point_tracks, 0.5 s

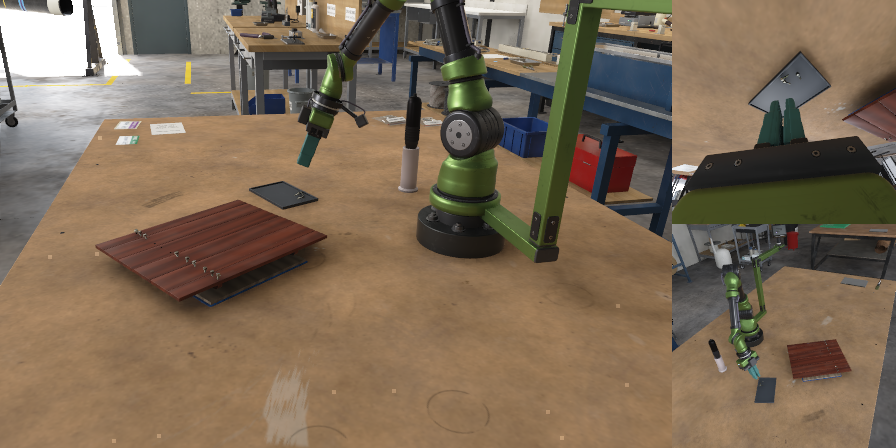R -72 -146 1272, -37 86 35, 3 39 -92, 8. Camera 459, 2 -92 -40
0: (322.5, 109.3, 1.230)
1: (303.7, 156.8, 1.285)
2: (303.4, 160.3, 1.259)

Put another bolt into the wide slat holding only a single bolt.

0: (333.8, 134.2, 1.250)
1: (299.8, 175.2, 1.275)
2: (303.9, 179.3, 1.248)
